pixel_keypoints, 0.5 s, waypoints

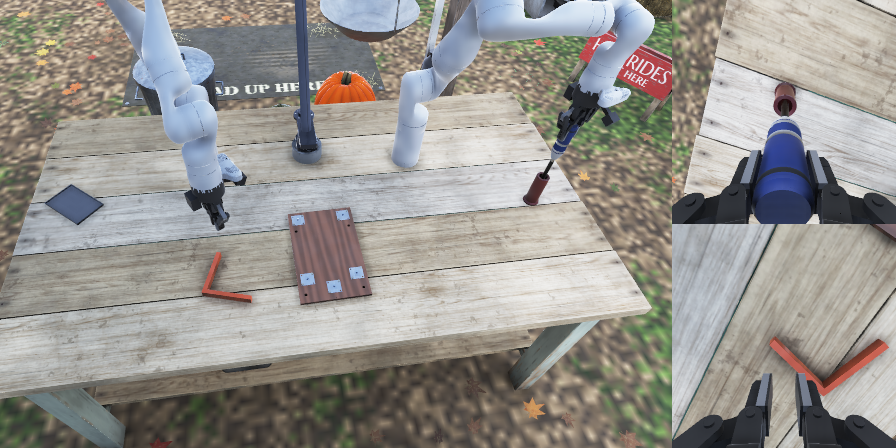R -302 -11 1166, -3 63 78, 62 62 -48, 18. L 635 -255 1255, -3 62 79, -88 36 -32, 34. Camera 1844, 3 -63 -78

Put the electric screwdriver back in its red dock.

R372443500 L740331536719384537724380529
